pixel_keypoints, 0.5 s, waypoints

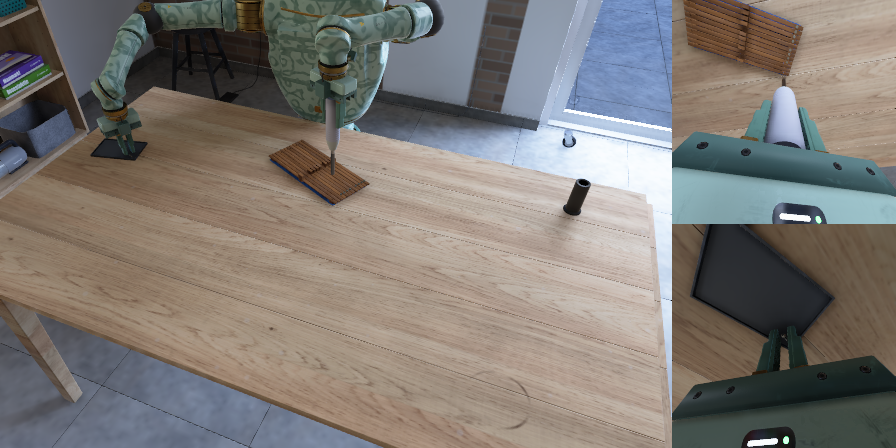R -649 -233 1601, -1 73 68, 79 -42 45, 12. L -8 -260 1270, -1 73 68, 72 48 -50, 36. Base. Camera 948, 1 -73 -68

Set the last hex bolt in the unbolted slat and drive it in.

R283341504 L496275499503347501489336497 B500500500
